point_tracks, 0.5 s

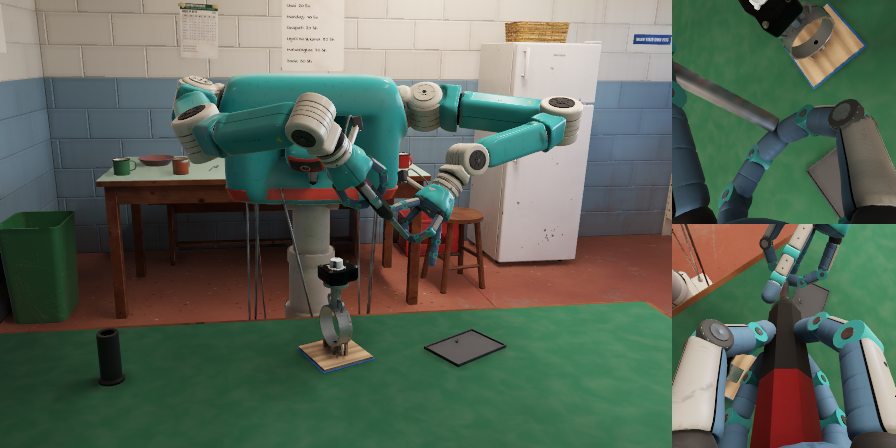R 66 -50 1104, 50 53 69, 39 57 -72, 21, tips 0 -17 123, 18 0 122, 0 18 123, -16 0 123. L 145 33 1212, -60 78 -18, -52 -21 83, 0, tips 0 4 111, 87 0 116, 0 -5 111, -87 0 116. Base. Camera 587, 1 -96 -27
0: (338.7, 156.0, 1.021)
1: (366.2, 189.6, 1.118)
2: (375.8, 201.7, 1.089)
3: (0.000, -0.017, 0.123)
4: (0.018, 0.000, 0.122)
5: (0.000, 0.018, 0.123)
6: (-0.016, 0.000, 0.123)
10: (440.5, 193.3, 1.233)
11: (403.7, 238.0, 1.221)
12: (409.8, 240.3, 1.204)
13: (0.000, 0.004, 0.111)
14: (0.087, 0.000, 0.116)
15: (0.000, -0.005, 0.111)
16: (-0.087, 0.000, 0.116)
base: (0.000, 0.000, 0.000)

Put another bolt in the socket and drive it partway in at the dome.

0: (338.7, 155.3, 1.021)
1: (367.9, 191.4, 1.113)
2: (374.3, 198.8, 1.094)
3: (0.000, 0.002, 0.111)
4: (-0.011, 0.007, 0.103)
5: (0.001, -0.013, 0.102)
6: (0.013, 0.007, 0.103)
10: (440.5, 193.1, 1.233)
11: (403.6, 237.7, 1.221)
12: (409.9, 240.1, 1.204)
13: (0.000, 0.001, 0.109)
14: (0.087, 0.000, 0.115)
15: (0.000, 0.001, 0.107)
